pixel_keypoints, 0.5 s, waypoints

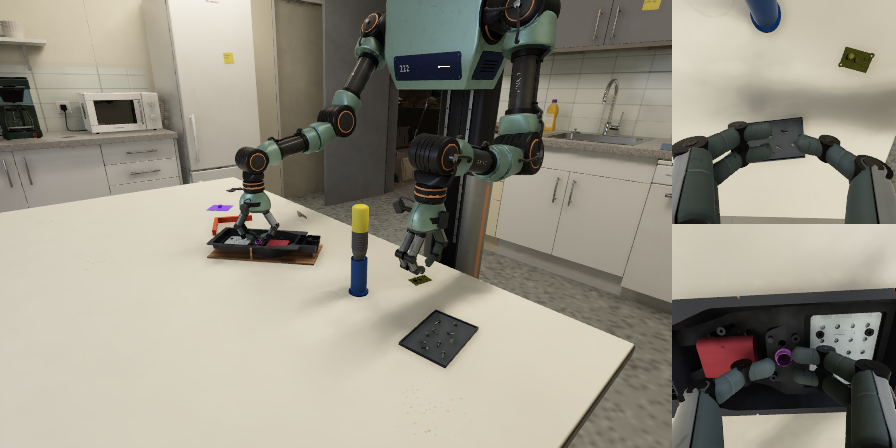R -230 45 1089, 0 94 35, -99 -5 14, 16, tips 0 -17 130, 12 16 131, -12 16 131. L 177 91 756, -1 93 36, 78 -22 58, 22, tips 0 20 130, 12 -19 131, -12 -19 130. Base. Camera 1221, 0 -94 -35

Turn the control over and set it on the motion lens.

R417437484427498484413496486t500500500i500501500m500501500 L590483500592559502577570498t500501500i500500500m500499500 B500500500
